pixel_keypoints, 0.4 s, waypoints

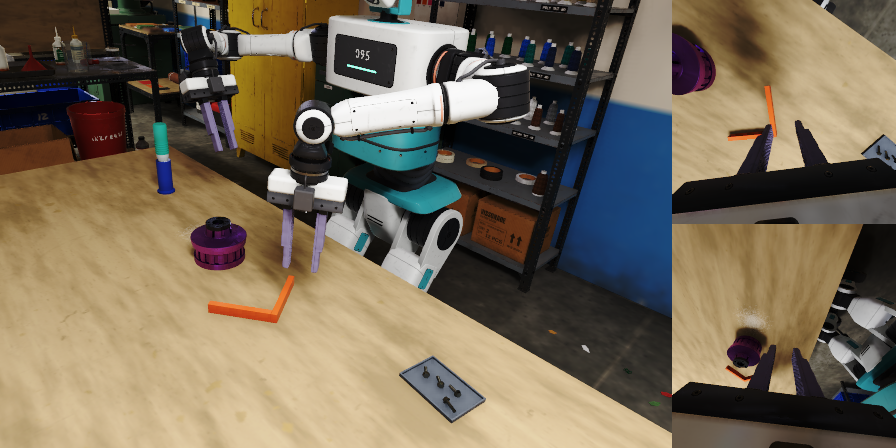R -273 -193 1210, 25 96 11, 75 -26 61, 30. L -63 69 893, -11 89 45, 99 16 -7, 41. Base. Camera 1337, 6 -89 -46

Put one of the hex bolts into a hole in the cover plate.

R376310500380385500398380500 L541530395546625409513626390 B500500500
